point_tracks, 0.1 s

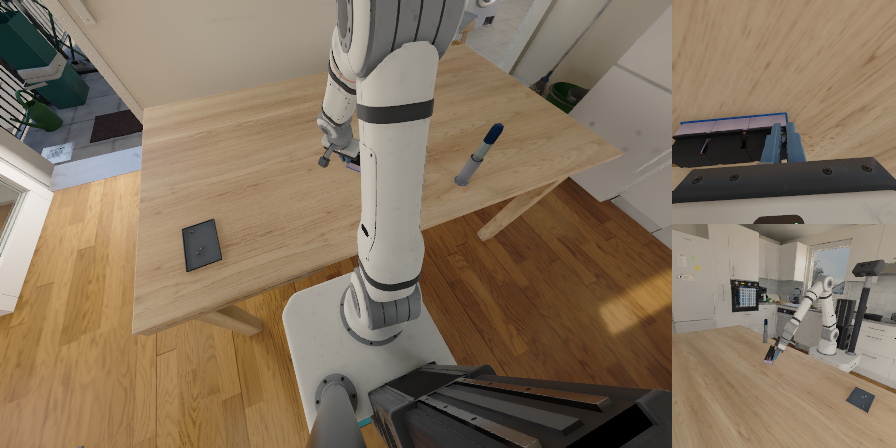R 34 -223 789, 17 17 97, -88 -41 22, 6. Base. Camera 1379, 0 -51 -86
0: (339.8, 139.8, 0.672)
1: (348.4, 159.3, 0.786)
2: (341.6, 156.6, 0.792)
base: (0.000, 0.000, 0.000)

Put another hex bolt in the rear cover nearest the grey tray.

0: (340.6, 139.3, 0.674)
1: (349.0, 158.7, 0.788)
2: (342.4, 156.2, 0.794)
